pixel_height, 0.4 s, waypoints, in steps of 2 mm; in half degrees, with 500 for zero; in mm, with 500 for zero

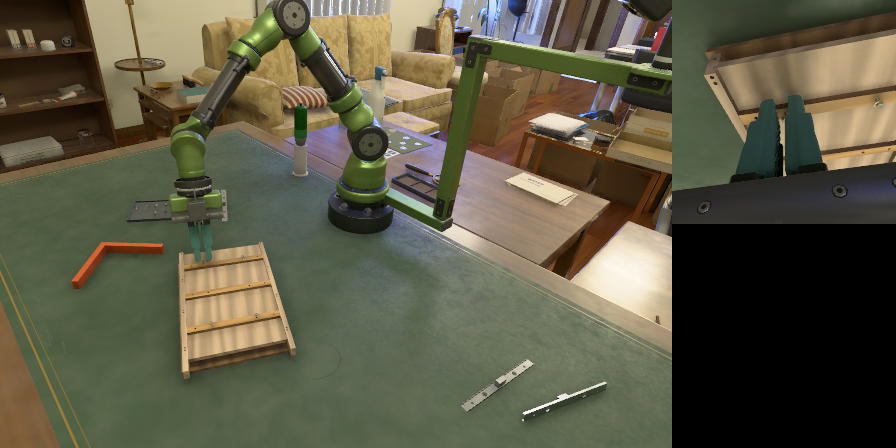R -241 517 693, 9 95 -28, 95 0 31, 10. Camera 1331, 3 53 85, 100 -5 0

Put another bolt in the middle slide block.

R194234418520500506501
